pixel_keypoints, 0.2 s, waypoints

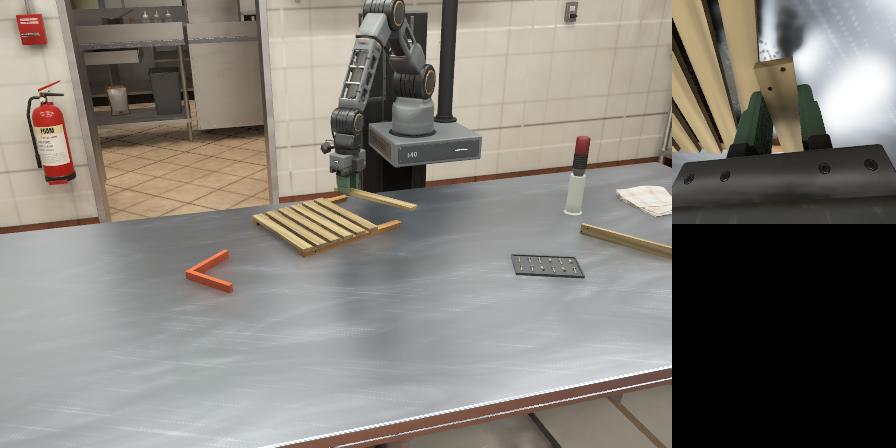R 34 -104 1658, 2 92 39, 66 -30 69, 26. Base. Camera 638, -2 -92 -40

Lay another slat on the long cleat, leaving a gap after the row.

R501381522499443527504441515 B499500500
